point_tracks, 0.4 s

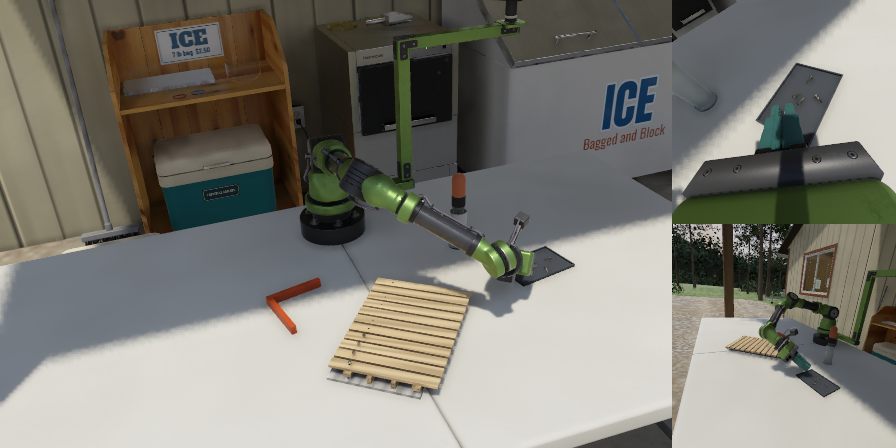R 403 82 1473, 42 7 90, 89 17 -43, 6. Camera 1622, -8 -87 -49
0: (506.2, 258.8, 1.365)
1: (510.5, 258.7, 1.479)
2: (522.3, 260.9, 1.468)

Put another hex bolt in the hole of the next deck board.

0: (463.8, 246.8, 1.336)
1: (482.7, 261.4, 1.434)
2: (490.6, 264.7, 1.421)
